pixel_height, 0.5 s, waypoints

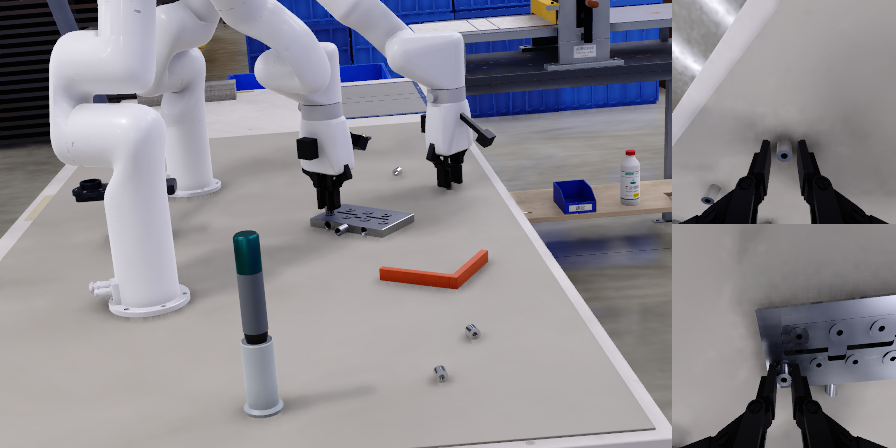R -54 535 1881, 0 100 0, 73 0 -69, 15. L 189 555 2054, 0 100 0, -69 0 -73, 28. Camera 588, -2 30 95, 100 7 0

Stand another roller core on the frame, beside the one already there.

R328195052500500500485 L449174030500500500472
